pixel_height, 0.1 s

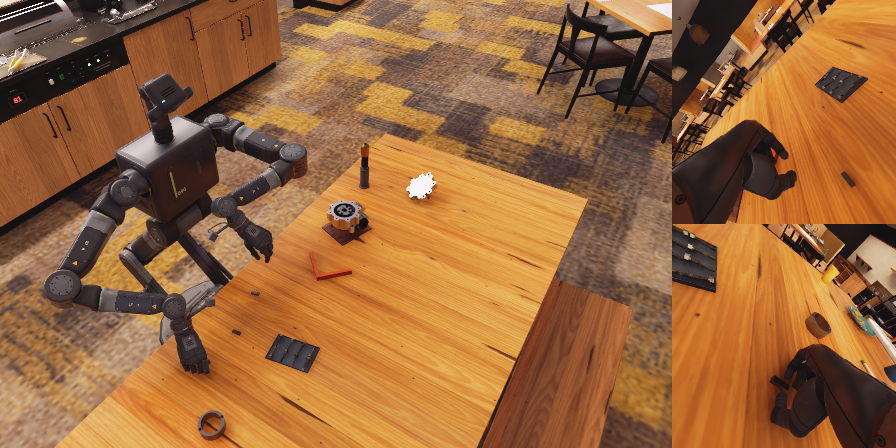R -442 1385 863, 0 100 0, 49 0 -87, 11, tips 17 29 106, 18 66 108, 7 43 74, -10 40 66, -21 39 60. L -271 1225 1172, 9 99 8, -89 4 45, 9, tips 15 -30 124, 15 -64 126, 6 -44 74, -10 -40 66, -21 -39 60. Base. Camera 1383, -1 67 74, 100 2 0

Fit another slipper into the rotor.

R202365000500500500499t500500500i500499499m500500500r500501499l500500500 L261257158500500500501t500500500i500500500m500500499r500500500l500500500 B500500500
